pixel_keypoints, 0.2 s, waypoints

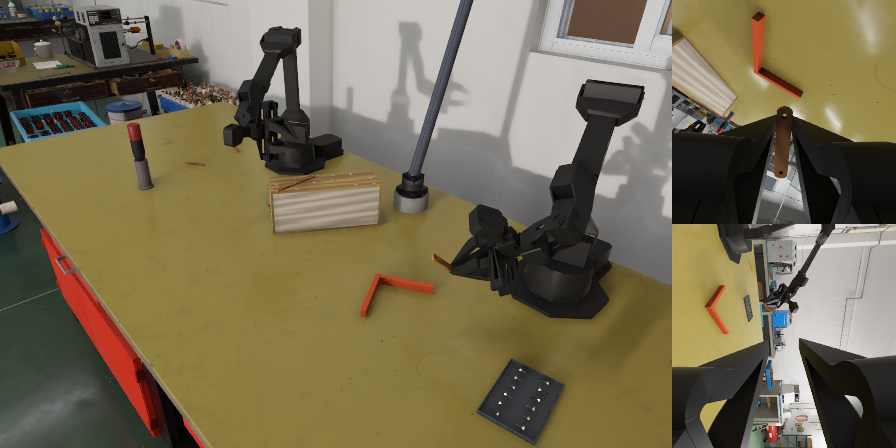R -104 -194 1147, 67 41 -62, 5 -86 -51, 26. L 219 80 885, -68 35 64, -11 82 -57, 12. Camera 664, 1 -86 -50

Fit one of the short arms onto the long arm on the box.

R430357498458391495458363496 L659518526601551529601532523
